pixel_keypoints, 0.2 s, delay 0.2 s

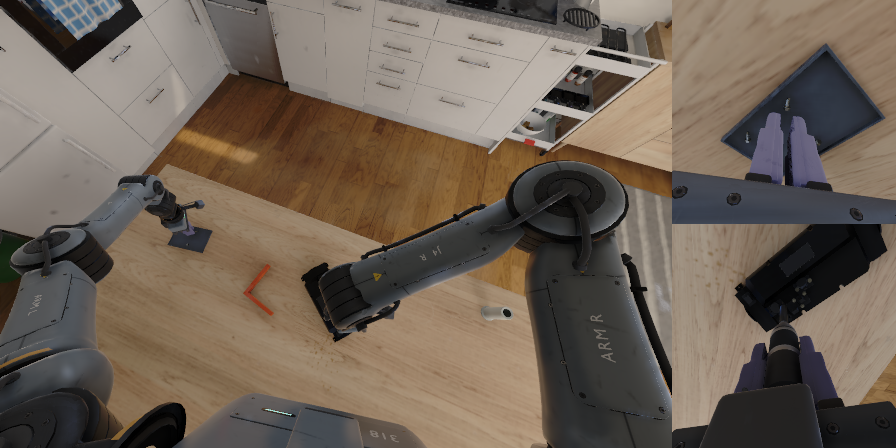R 24 233 603, 0 40 92, -9 -91 39, 30. L -578 25 882, -16 43 89, 38 86 -35, 10. Base. Head 10 68. Camera 860, 0 -38 -93

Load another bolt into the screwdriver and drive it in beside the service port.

R510624499509634508508621489 L343490519357515517356505516 B500500500 E501500
